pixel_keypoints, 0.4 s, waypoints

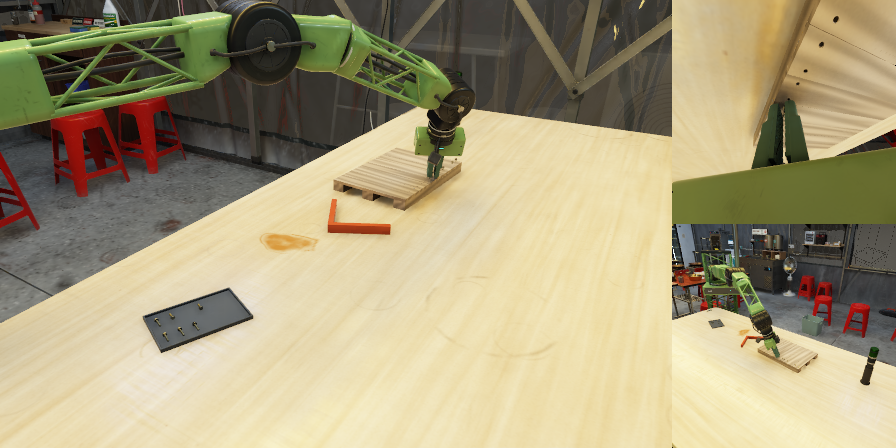R 241 -120 1281, 0 65 76, -100 -2 2, 6. Base. Camera 506, 0 -89 -45

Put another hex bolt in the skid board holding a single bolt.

R602373501597429501590428501 B500499500
